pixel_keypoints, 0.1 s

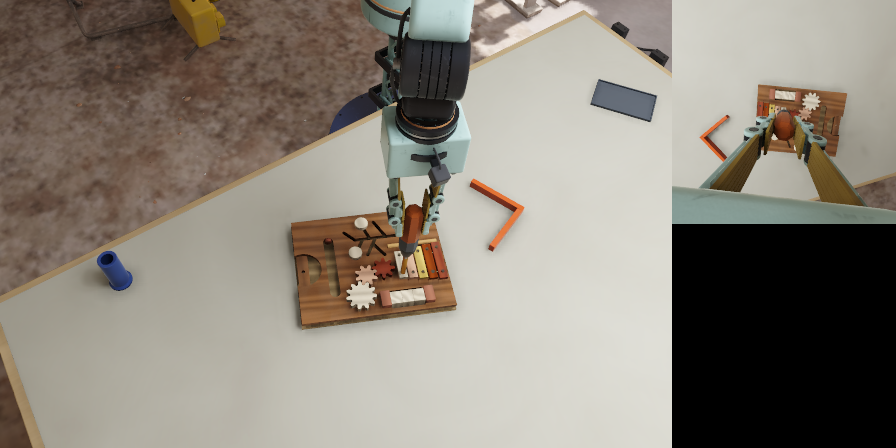R 134 -6 1054, 2 60 80, -100 8 -4, 33. Base. Camera 1103, -1 -55 -83

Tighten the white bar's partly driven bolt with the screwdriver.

R581425497580492497569492498 B500500500
